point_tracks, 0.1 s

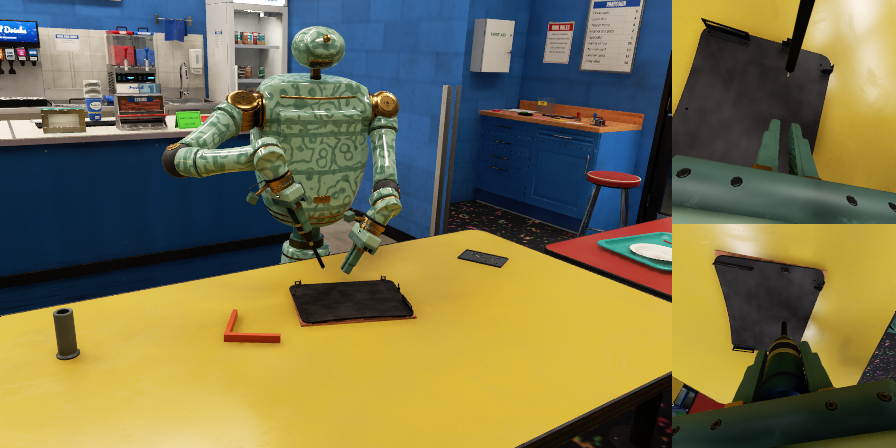R -88 5 1454, 39 84 39, -54 -13 83, 36. L 29 122 1536, -51 85 12, -27 -29 92, 12. Base. Camera 661, 3 -95 -30
0: (282.2, 185.8, 1.407)
1: (306.8, 226.6, 1.430)
2: (296.3, 223.6, 1.477)
10: (367.8, 230.2, 1.522)
11: (344.0, 264.9, 1.551)
12: (347.2, 268.9, 1.522)
base: (0.000, 0.000, 0.000)

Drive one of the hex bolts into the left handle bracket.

0: (284.9, 184.8, 1.408)
1: (303.3, 225.9, 1.447)
2: (297.8, 225.7, 1.460)
10: (369.8, 237.5, 1.540)
11: (348.4, 272.2, 1.575)
12: (351.2, 276.5, 1.545)
